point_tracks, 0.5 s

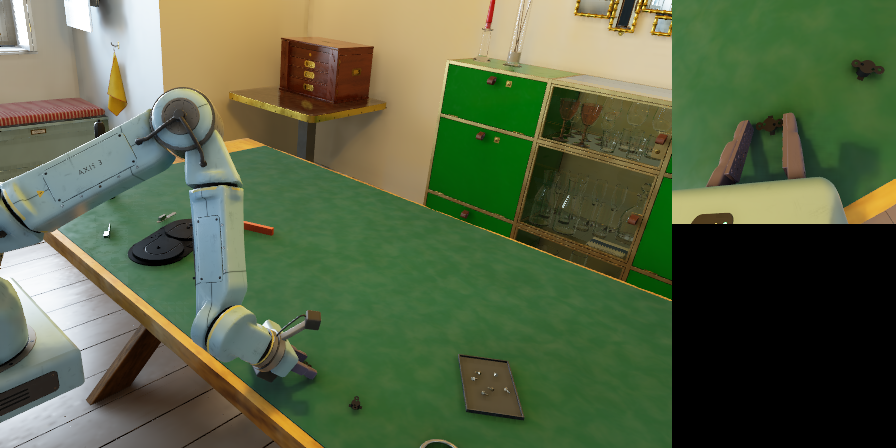R -49 257 929, 64 50 58, 42 41 -81, 36. Base. Camera 640, 8 -91 -42
0: (257.6, 344.6, 0.859)
1: (301.3, 359.5, 0.952)
2: (313.2, 379.8, 0.907)
base: (0.000, 0.000, 0.000)

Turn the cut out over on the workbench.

0: (257.8, 343.8, 0.860)
1: (305.2, 365.1, 0.938)
2: (309.5, 372.3, 0.922)
